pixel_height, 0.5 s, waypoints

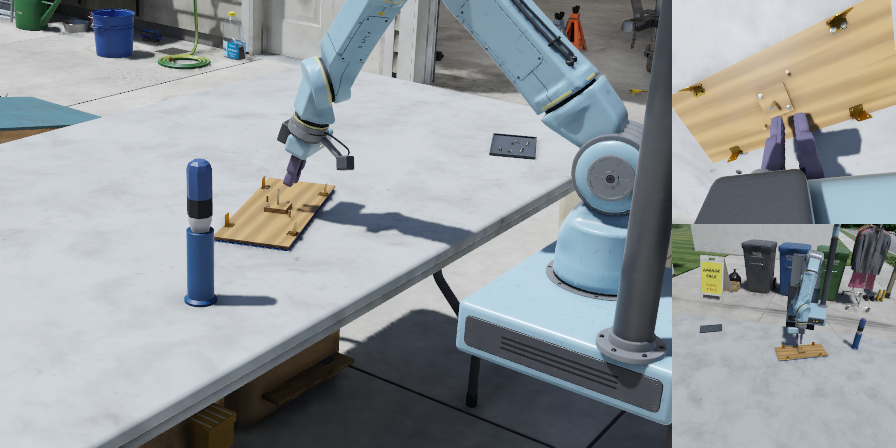R -55 613 1748, -28 95 14, 41 -1 91, 11. Base. Camera 680, 1 37 93, 100 -4 0

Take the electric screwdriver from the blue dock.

R261156155494465479500 B500500500
